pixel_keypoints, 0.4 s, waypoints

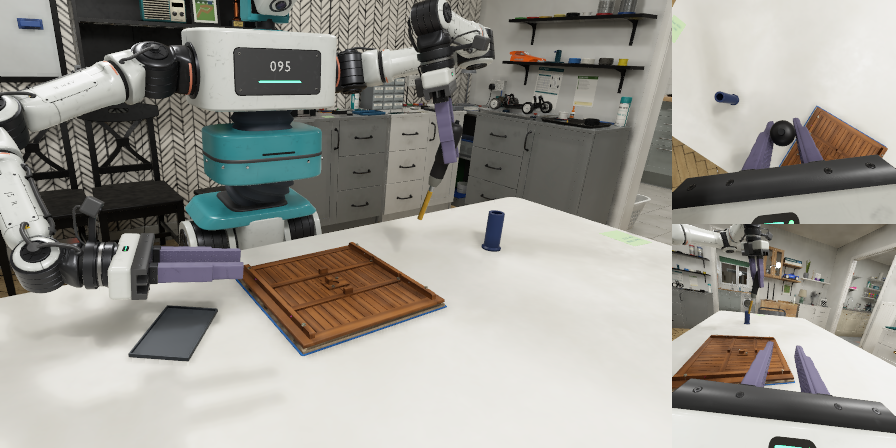R -157 60 705, 95 2 30, 27 35 -90, 40. L 230 -139 919, 22 93 29, -32 35 -88, 34. Base. Camera 457, 3 -94 -35

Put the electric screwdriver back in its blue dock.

R314558500 L635296564647378596643375562
